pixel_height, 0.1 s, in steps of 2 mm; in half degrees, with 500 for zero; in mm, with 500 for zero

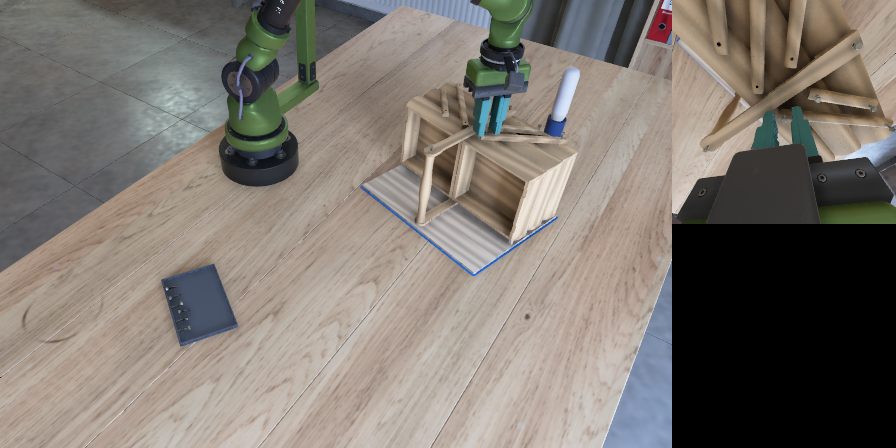R 274 579 860, 1 100 -4, 98 0 21, 20. Camera 1533, 0 69 72, 100 -1 0

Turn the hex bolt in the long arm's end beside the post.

R486125477500500500480
